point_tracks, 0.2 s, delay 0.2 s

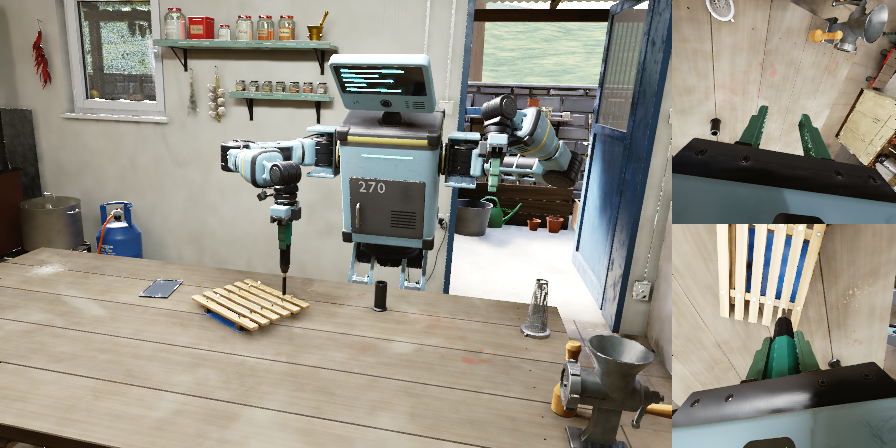R -150 57 1545, -3 96 26, 30 -24 92, 29. L 415 -103 1380, -13 98 -16, -21 -18 -96, 44. Base. Camera 691, 3 -96 -26
0: (284.3, 202.9, 1.513)
1: (280.8, 244.8, 1.522)
2: (287.3, 240.2, 1.567)
10: (495.7, 140.5, 1.398)
11: (493.2, 180.8, 1.349)
12: (491.2, 187.0, 1.410)
base: (0.000, 0.000, 0.000)

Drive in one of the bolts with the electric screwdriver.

0: (284.3, 203.5, 1.514)
1: (282.7, 244.0, 1.536)
2: (285.4, 242.1, 1.555)
10: (495.7, 140.3, 1.399)
11: (493.2, 180.6, 1.349)
12: (491.2, 186.7, 1.410)
